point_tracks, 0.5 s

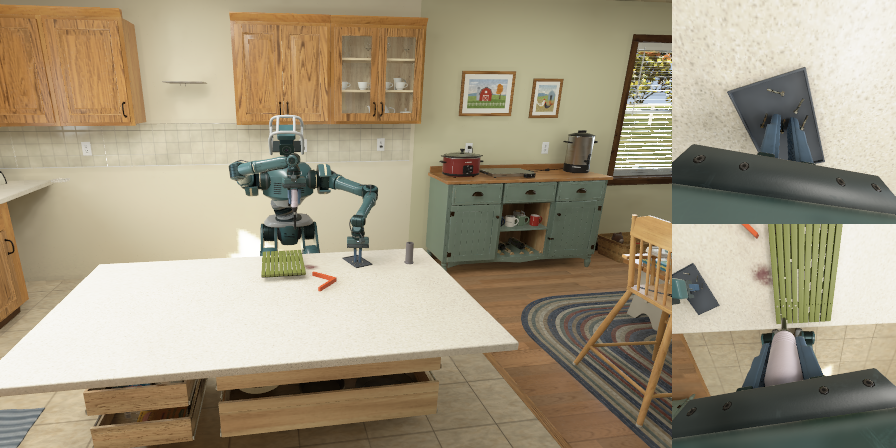R -209 -115 2107, 0 96 28, -95 9 -31, 33. L 112 185 2151, 0 96 29, -100 -1 4, 11. Base. Camera 1568, 0 -96 -29
0: (292.9, 176.7, 2.073)
1: (298.6, 199.9, 2.115)
2: (288.3, 200.6, 2.098)
10: (357.0, 236.8, 2.116)
11: (353.6, 258.9, 2.152)
12: (359.7, 259.0, 2.150)
base: (0.000, 0.000, 0.000)

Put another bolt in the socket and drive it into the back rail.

0: (292.8, 176.4, 2.073)
1: (295.5, 199.9, 2.110)
2: (291.4, 200.2, 2.103)
10: (357.0, 237.1, 2.117)
11: (354.7, 259.2, 2.152)
12: (358.7, 259.2, 2.152)
